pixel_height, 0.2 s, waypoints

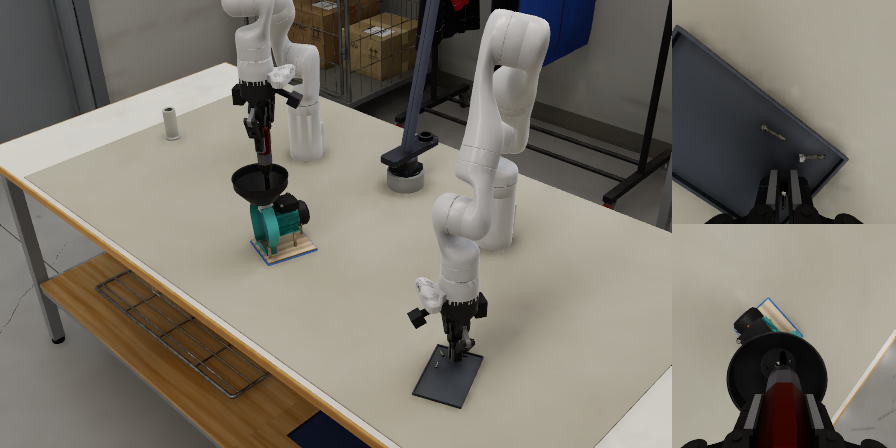R -191 788 1569, 0 100 -1, -27 -1 -96, 30. L 192 1067 1181, 0 100 0, -24 0 97, 6. Camera 1095, -2 54 84, 100 4 0

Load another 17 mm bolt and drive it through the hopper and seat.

R262139303500500500489 L455349027500500500497
